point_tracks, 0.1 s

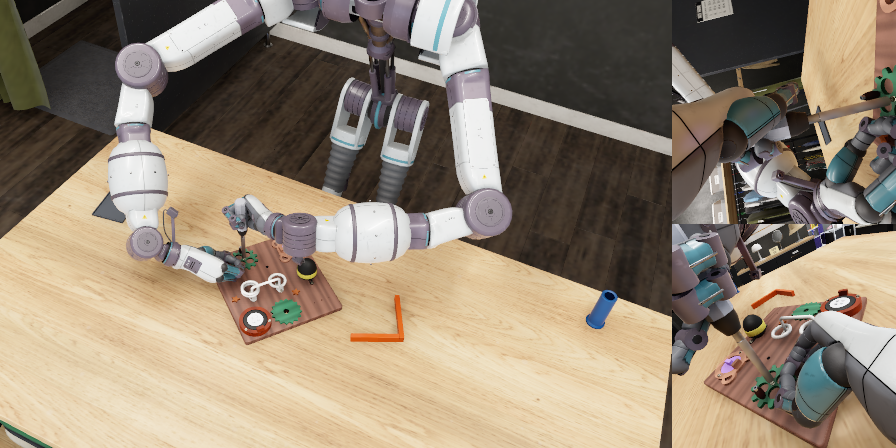R -261 105 1776, 58 3 82, 66 56 -49, 0, tips 25 51 132, 28 65 135, 9 54 84. L -301 0 1676, -95 25 17, 10 79 -60, 0, tips 84 -118 98, 31 -42 82, 7 -44 70. Base. Camera 2149, 5 -69 -72
0: (203.7, 263.1, 1.678)
1: (234.7, 260.1, 1.781)
2: (239.2, 264.5, 1.771)
3: (0.025, 0.051, 0.132)
4: (0.028, 0.065, 0.135)
5: (0.009, 0.054, 0.084)
10: (259.7, 211.0, 1.656)
11: (214.9, 226.2, 1.670)
12: (215.0, 219.9, 1.682)
13: (0.084, -0.118, 0.098)
14: (0.031, -0.042, 0.082)
15: (0.007, -0.044, 0.070)
base: (0.000, 0.000, 0.000)

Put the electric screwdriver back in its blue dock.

0: (203.8, 263.4, 1.680)
1: (234.8, 260.3, 1.783)
2: (239.3, 264.7, 1.773)
3: (0.024, 0.051, 0.132)
4: (0.028, 0.063, 0.134)
5: (0.008, 0.054, 0.084)
10: (259.6, 210.8, 1.655)
11: (214.9, 226.2, 1.669)
12: (215.0, 219.9, 1.681)
14: (0.031, -0.044, 0.078)
15: (0.008, -0.049, 0.069)
